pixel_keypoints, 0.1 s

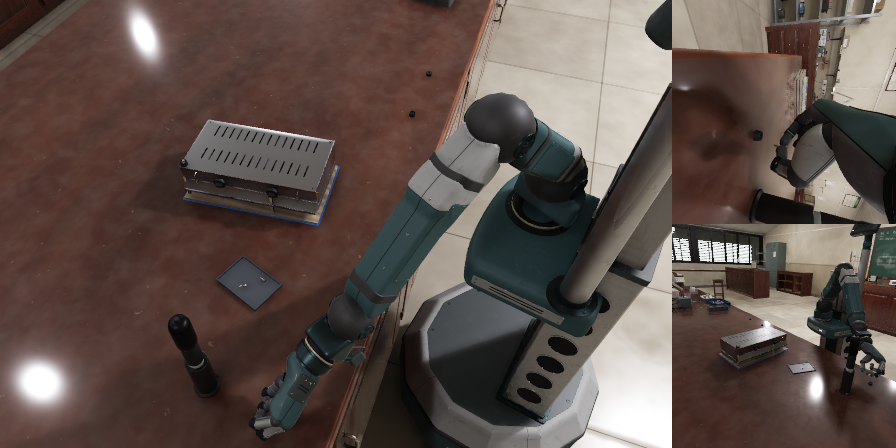R -133 314 909, -71 39 59, -19 70 -69, 0, tips 18 36 106, 19 53 107, 6 43 70. Base. Camera 944, -1 -63 -78

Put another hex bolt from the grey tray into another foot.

R475766506421777495419795496t500501499i500499499m500500501 B500500500
